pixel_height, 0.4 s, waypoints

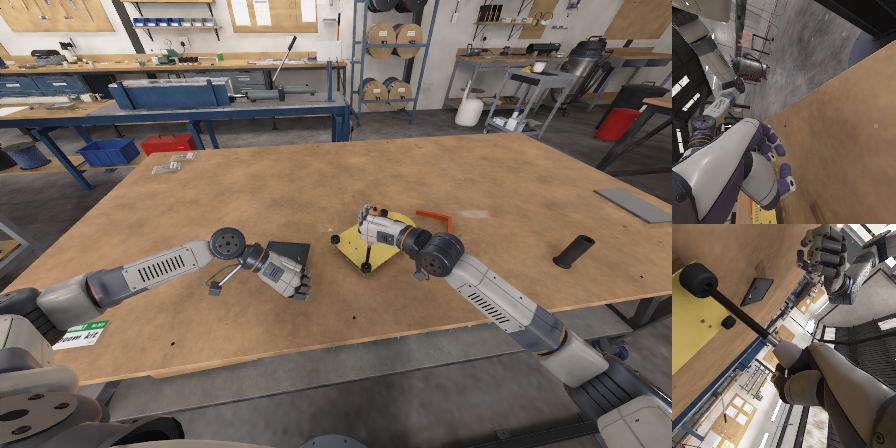R 84 385 475, -14 4 99, -98 11 -15, 0, tips 35 64 103, 20 38 67, 5 37 67, -9 33 63, -21 31 61. L -87 523 331, 42 82 39, -72 4 69, 3, tips 18 -34 106, 18 -60 108, 7 -44 74, -10 -40 66, -21 -39 60. Base. Head 12 42. Camera 580, 0 67 74, 100 0 0

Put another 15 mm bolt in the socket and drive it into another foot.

R366213191499500500500t500501499i502509490m500509490r499510489l501508486 L302286057500500500499t500500500i500500500m500501500r500500500l500500500 B500500500 E500500
